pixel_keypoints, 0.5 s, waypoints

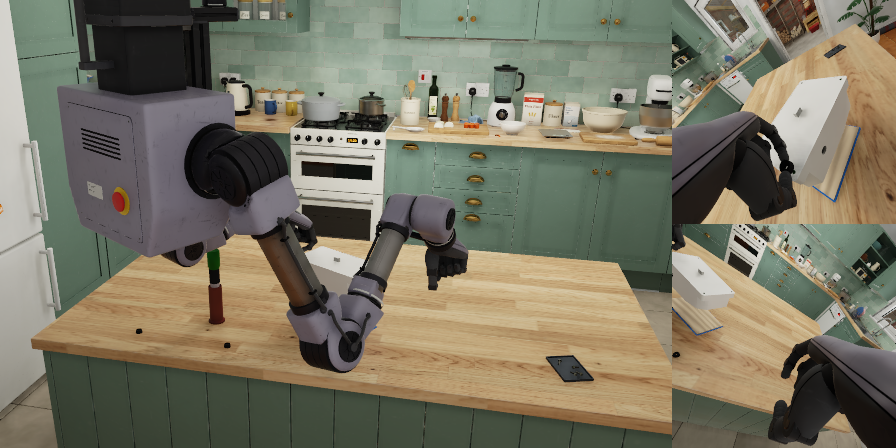R 223 135 1396, -1 94 33, 46 -29 84, 17, tips 15 24 108, 23 69 110, 5 44 74, -11 40 66, -27 37 59. L -104 79 1835, -1 94 33, -95 9 -30, 5, tips 15 -30 108, 22 -57 110, 5 -44 68, -12 -41 61, -27 -39 55. Base. Camera 901, 1 -94 -33

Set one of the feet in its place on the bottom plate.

R604514500597594502602587498t500499500i500499500m500500499r500500500l500500499 L463487502460546503465545502t501497499i500503499m500500500r500500500l500500500
